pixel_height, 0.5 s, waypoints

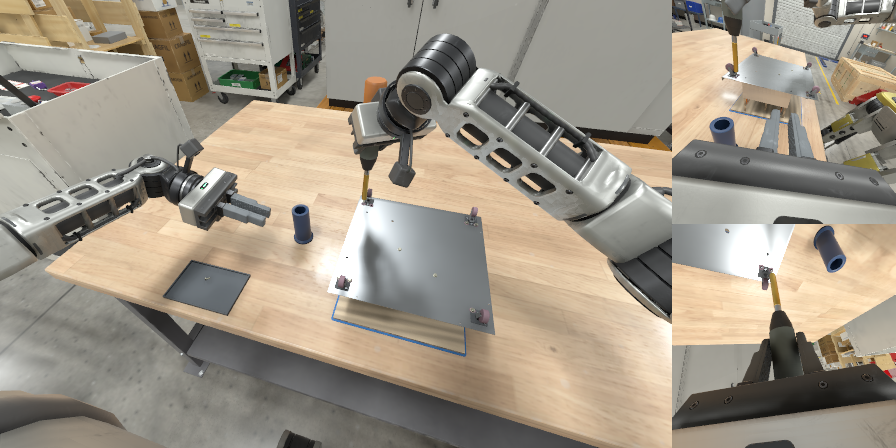R 60 252 439, -20 74 65, -96 -1 -29, 34. L -136 347 357, 94 25 -23, -24 0 -97, 13. Base. Head 16 46. Camera 508, 0 72 70, 100 0 0

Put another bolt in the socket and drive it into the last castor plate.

R368146253500500500466 L260215162500500500500 B500500500 E501500
